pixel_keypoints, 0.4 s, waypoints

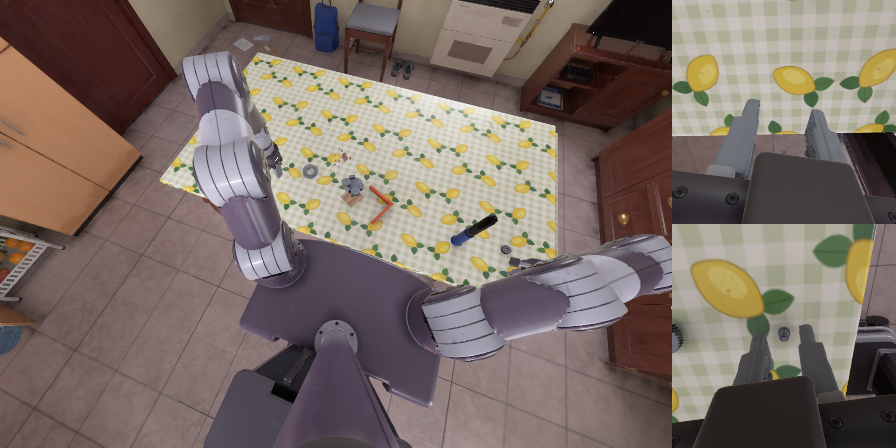R 649 202 821, 1 37 93, -21 91 -36, 28. L -239 -202 858, 0 37 93, 84 50 -20, 43. Base. Camera 884, 0 -37 -93

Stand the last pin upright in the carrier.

R699573515672574510673588515 L428388500 B500500500
